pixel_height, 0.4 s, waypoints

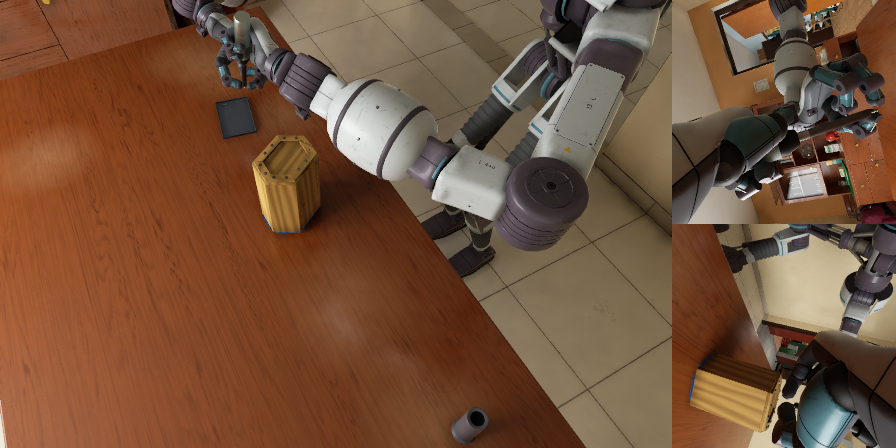R -207 765 876, 2 44 -90, 100 3 4, 0, tips 24 44 133, 27 73 135, 9 54 89. L -251 627 838, -97 20 12, -7 26 -96, 0, tips 85 -117 98, 31 -42 85, 7 -42 71. Base. Camera 1008, 0 83 55, 100 -1 0

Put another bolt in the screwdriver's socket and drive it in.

R244087244500500500500t500500500i500500500m500500503 L209047383500500500500t498499500i501499494m500497499 B500500500
